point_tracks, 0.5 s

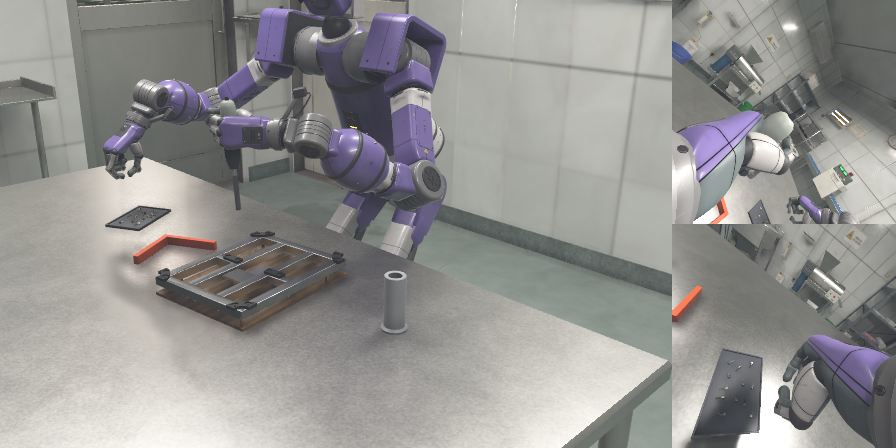R -530 -114 1844, 1 94 35, -69 26 -68, 1, tips 17 35 106, 18 59 108, 6 43 74, -10 40 66. L -248 -216 1496, -62 -28 73, 78 -23 58, 0, tips 35 -64 103, 20 -38 67, 5 -37 66, -10 -34 62. Base. Camera 636, -1 -94 -35
0: (120.0, 131.4, 1.801)
1: (128.9, 177.0, 1.851)
2: (121.5, 178.8, 1.837)
3: (0.017, 0.035, 0.106)
4: (0.018, 0.059, 0.108)
5: (0.006, 0.043, 0.074)
6: (-0.010, 0.040, 0.066)
10: (245.4, 128.6, 1.408)
11: (218.4, 117.0, 1.502)
12: (209.8, 118.4, 1.490)
13: (0.035, -0.064, 0.103)
14: (0.020, -0.038, 0.067)
15: (0.005, -0.037, 0.066)
16: (-0.010, -0.034, 0.062)
base: (0.000, 0.000, 0.000)

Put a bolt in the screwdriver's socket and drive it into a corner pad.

0: (120.4, 131.2, 1.801)
1: (129.2, 176.8, 1.850)
2: (121.8, 178.6, 1.836)
3: (0.017, 0.035, 0.107)
10: (245.9, 128.1, 1.407)
11: (218.9, 116.8, 1.501)
12: (210.3, 118.2, 1.489)
13: (0.035, -0.066, 0.102)
14: (0.021, -0.048, 0.058)
15: (0.005, -0.048, 0.060)
16: (-0.010, -0.043, 0.051)
base: (0.009, -0.016, 0.000)
